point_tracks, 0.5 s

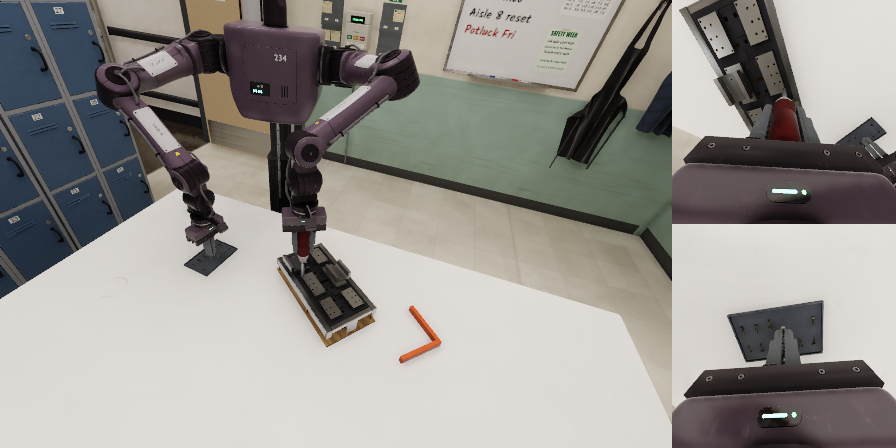R -409 90 995, -9 79 61, -48 50 -72, 2. L -90 64 840, -8 80 60, -98 3 -18, 33. Base. Camera 753, 9 -79 -61
0: (203.3, 221.3, 0.922)
1: (212.3, 248.6, 1.002)
2: (207.1, 252.3, 0.987)
10: (303.2, 210.4, 0.768)
11: (292.6, 246.6, 0.835)
12: (311.9, 245.7, 0.845)
base: (0.000, 0.000, 0.000)

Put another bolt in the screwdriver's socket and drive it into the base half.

0: (203.4, 221.4, 0.922)
1: (212.2, 248.8, 1.002)
2: (207.3, 252.3, 0.987)
10: (303.5, 211.6, 0.771)
11: (294.6, 247.2, 0.840)
12: (310.3, 246.6, 0.848)
